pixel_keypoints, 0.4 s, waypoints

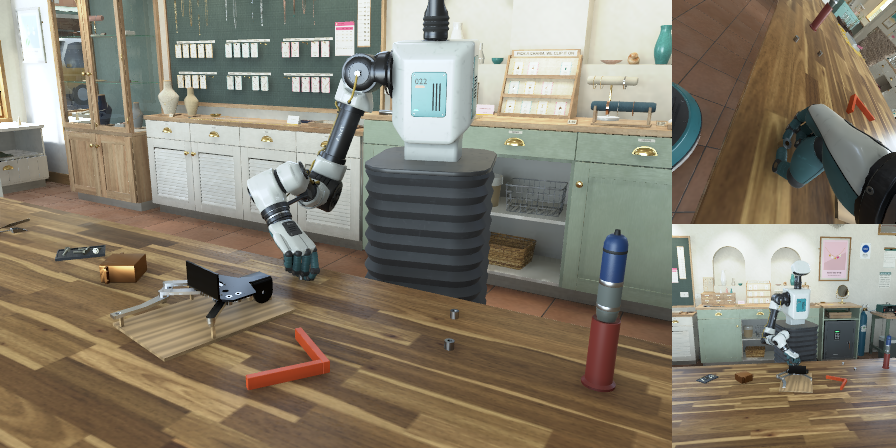R -77 126 1323, 0 96 27, 67 20 -72, 5, tips 19 33 106, 18 59 108, 7 45 64, -10 42 57, -21 41 52. Base. Camera 474, 0 -96 -27

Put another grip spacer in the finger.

R462479492461555491465559494t500502499i500496498m500500500r499500500l500499500 B500500500
